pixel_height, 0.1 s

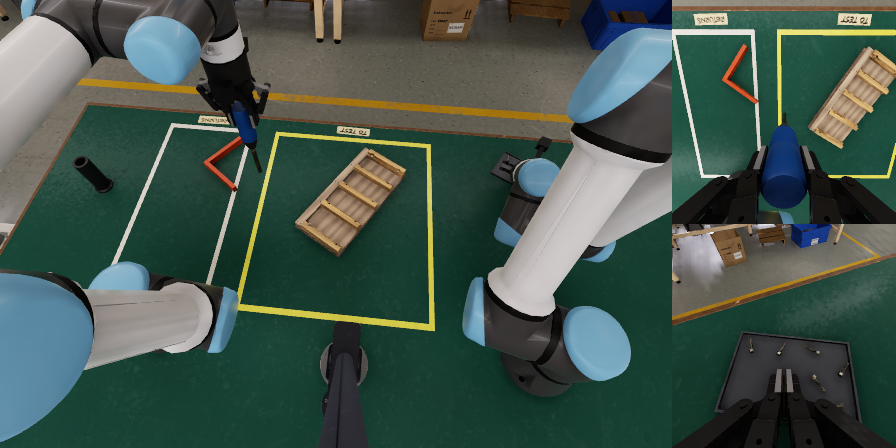R 511 816 591, 33 75 58, 87 0 -50, 2. L -187 535 528, 0 100 1, 99 0 -10, 35. Camera 845, 0 88 47, 100 0 0

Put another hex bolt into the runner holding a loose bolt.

R520172032500500500498 L241114311500500500485
